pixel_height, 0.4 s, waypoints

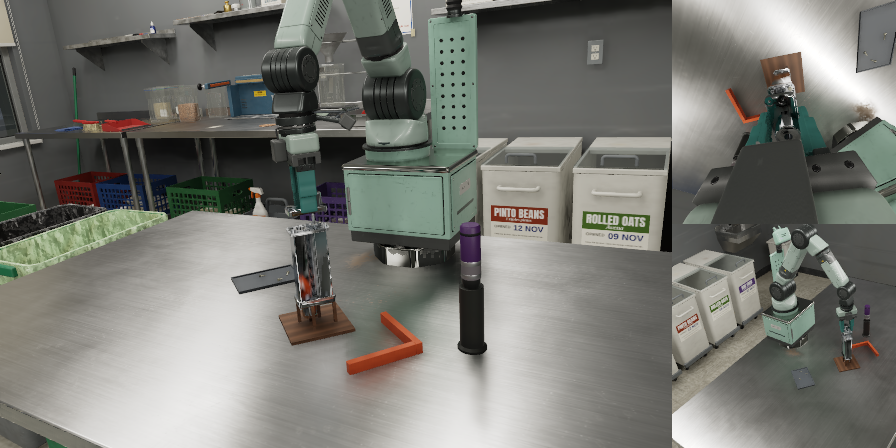R -76 241 927, 0 100 0, -29 0 96, 40. Camera 480, -3 29 96, 100 9 0

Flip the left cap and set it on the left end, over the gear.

R305206230500500500461
